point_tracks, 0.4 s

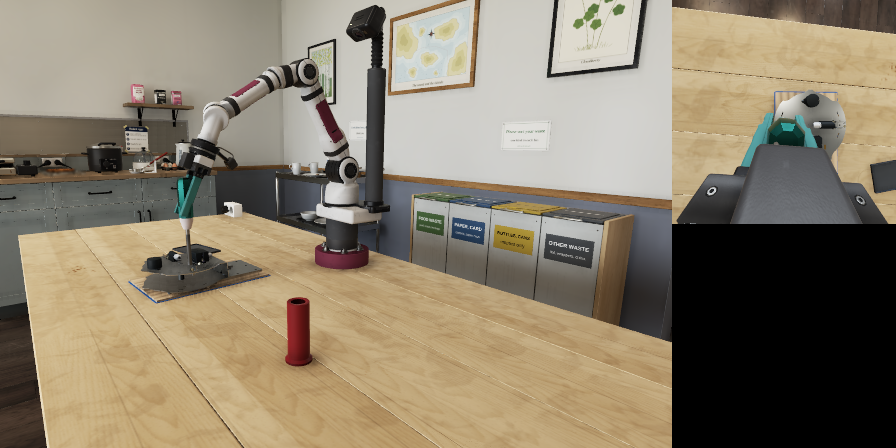R -372 -33 1029, -32 94 -5, -60 -17 78, 31. Camera 377, 1 -98 -19
0: (198.0, 162.8, 1.035)
1: (184.6, 210.8, 1.010)
2: (177.8, 207.8, 1.049)

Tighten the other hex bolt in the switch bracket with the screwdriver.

0: (186.2, 159.4, 0.995)
1: (175.7, 209.8, 0.995)
2: (173.0, 208.2, 1.011)
